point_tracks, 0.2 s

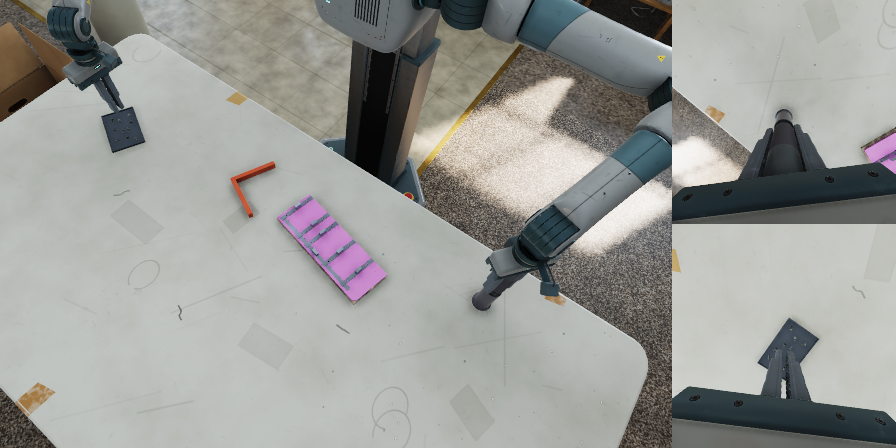R -614 -331 1234, -3 47 88, -61 69 -39, 7. L 367 136 1000, -3 48 88, -96 22 -15, 37. Base. Camera 1056, 3 -47 -88
0: (95.9, 71.3, 1.128)
1: (119.2, 101.7, 1.239)
2: (111.4, 107.4, 1.229)
10: (517.9, 262.1, 0.895)
11: (485.5, 286.3, 0.996)
12: (508.6, 280.3, 1.005)
base: (0.000, 0.000, 0.000)

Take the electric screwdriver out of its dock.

0: (80.7, 63.1, 1.137)
1: (105.3, 93.8, 1.249)
2: (97.1, 99.7, 1.237)
10: (517.7, 262.3, 0.896)
11: (492.9, 284.2, 1.001)
12: (501.2, 282.1, 1.004)
